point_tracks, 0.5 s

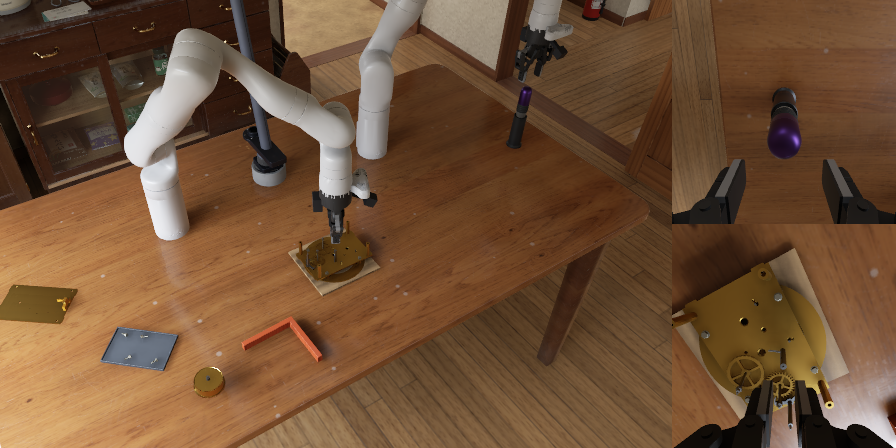R -2 19 1522, -1 73 68, 9 68 -73, 16. L 563 -440 1822, 0 72 69, -85 37 -39, 55. Camera 1194, 0 -72 -69
0: (334.6, 193.1, 1.440)
1: (333.6, 225.9, 1.535)
2: (334.9, 236.2, 1.509)
10: (539.2, 32.2, 1.739)
11: (520.2, 74.5, 1.807)
12: (539.2, 67.4, 1.836)

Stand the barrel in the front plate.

0: (313.8, 204.7, 1.382)
1: (320.3, 234.0, 1.487)
2: (309.2, 253.3, 1.440)
